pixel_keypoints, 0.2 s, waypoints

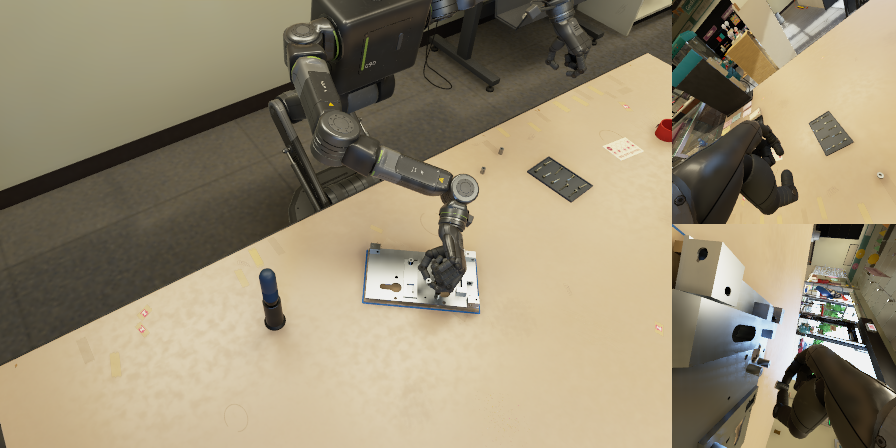R 198 134 1181, -72 68 12, 53 65 -54, 1, tips 18 34 106, 18 57 108, 6 44 69, -10 41 61, -21 40 55. L 589 -393 1396, 0 64 77, -68 -56 47, 12, tips 18 -28 106, 18 -66 108, 6 -44 74, -10 -40 66, -22 -39 59. Base. Camera 1057, 0 -64 -77

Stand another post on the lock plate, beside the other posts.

R626550512584599505588607508t500501499i500498499m500500501r500500500l501499500 L738212500718272499727277501t500500500i500500500m500500500r500500500l500500500 B500500500
